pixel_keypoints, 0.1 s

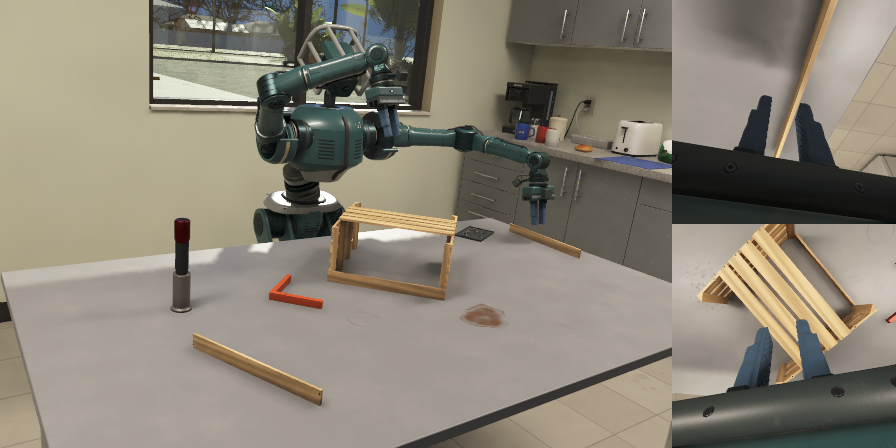R 152 -248 1620, 20 98 2, -68 15 -72, 25. L 702 -10 2080, 3 99 10, 86 -7 50, 25. Base. Camera 589, 8 -96 -28

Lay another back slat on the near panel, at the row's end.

L700443501 B500500500
